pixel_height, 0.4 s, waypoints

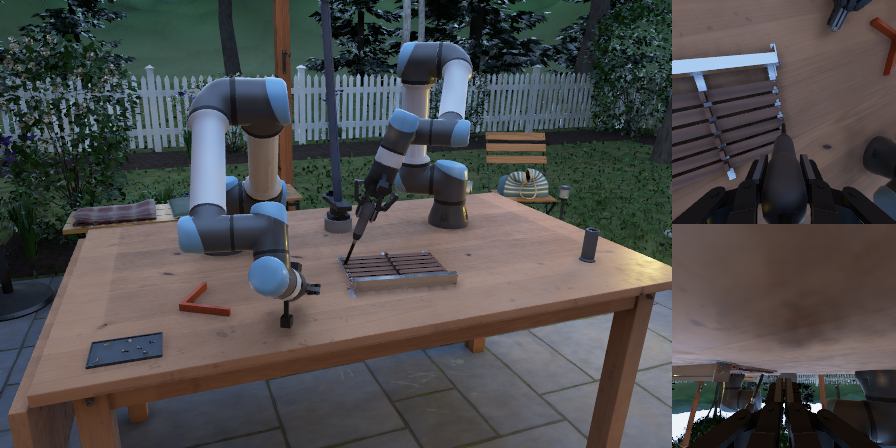R -83 563 1139, 18 51 84, -98 0 20, 2. L 92 432 1374, -35 94 -1, -94 -35 1, 34. Camera 612, 0 32 95, 100 -1 0

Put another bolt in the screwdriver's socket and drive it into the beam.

R301289049500500500498 L366210183500500500490
